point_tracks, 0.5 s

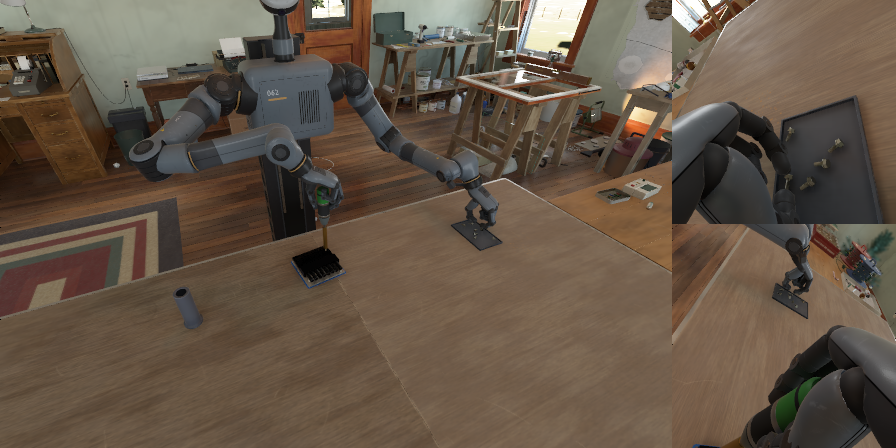R -30 -59 947, 3 79 62, 99 -11 10, 26, tips 17 18 124, 25 60 125, 6 61 124, -14 42 56. L 496 0 1145, 1 80 60, -75 -38 53, 5, tips 17 -32 108, 25 -61 109, 6 -44 75, -13 -41 67. Base. Camera 722, -2 -80 -60
0: (322.6, 165.2, 0.873)
1: (316.7, 203.4, 0.944)
2: (332.6, 201.6, 0.949)
3: (0.017, 0.018, 0.124)
4: (0.025, 0.060, 0.125)
5: (0.006, 0.061, 0.124)
6: (-0.014, 0.042, 0.056)
10: (486.4, 193.6, 1.074)
11: (474.0, 221.8, 1.152)
12: (480.9, 224.5, 1.139)
13: (0.017, -0.032, 0.108)
14: (0.025, -0.061, 0.109)
15: (0.006, -0.044, 0.075)
16: (-0.013, -0.041, 0.067)
base: (0.000, 0.000, 0.000)

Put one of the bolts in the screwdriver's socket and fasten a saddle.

0: (322.6, 165.9, 0.874)
1: (319.3, 203.6, 0.947)
2: (330.0, 202.4, 0.950)
3: (0.020, 0.047, 0.116)
4: (0.025, 0.047, 0.120)
5: (0.006, 0.045, 0.116)
6: (-0.013, 0.042, 0.056)
10: (486.4, 193.6, 1.074)
11: (473.9, 221.7, 1.152)
12: (480.9, 224.5, 1.139)
